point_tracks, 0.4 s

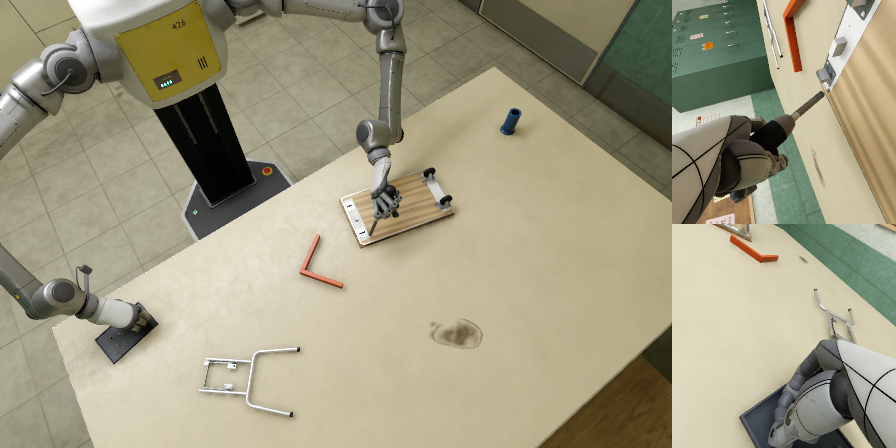R -553 263 1172, 3 38 92, 97 22 -13, 0, tips 19 44 122, 20 56 123, 7 47 74, -11 44 66. L 192 -44 1169, 76 65 6, 57 -71 41, 0, tips 25 -81 121, 25 -85 103, 5 -58 90, -12 -46 82. Base. Camera 1894, -5 -47 -88
0: (117.3, 307.6, 1.061)
1: (136.1, 315.0, 1.173)
2: (142.5, 316.8, 1.170)
3: (0.019, 0.044, 0.122)
4: (0.020, 0.056, 0.123)
5: (0.007, 0.047, 0.074)
6: (-0.011, 0.044, 0.066)
10: (370.8, 179.4, 1.162)
11: (404.7, 204.8, 1.173)
12: (401.1, 209.7, 1.165)
13: (0.025, -0.081, 0.121)
14: (0.025, -0.085, 0.103)
15: (0.005, -0.058, 0.090)
16: (-0.012, -0.046, 0.082)
base: (0.000, 0.000, 0.000)

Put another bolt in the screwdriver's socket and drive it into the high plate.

0: (115.0, 306.4, 1.051)
1: (134.2, 313.9, 1.163)
2: (140.7, 315.7, 1.160)
3: (0.018, 0.046, 0.121)
4: (0.020, 0.055, 0.123)
6: (-0.011, 0.045, 0.066)
10: (371.4, 176.3, 1.152)
11: (405.5, 201.9, 1.164)
12: (401.9, 206.9, 1.156)
13: (0.029, -0.095, 0.110)
14: (0.024, -0.079, 0.102)
15: (0.005, -0.058, 0.087)
16: (-0.012, -0.047, 0.078)
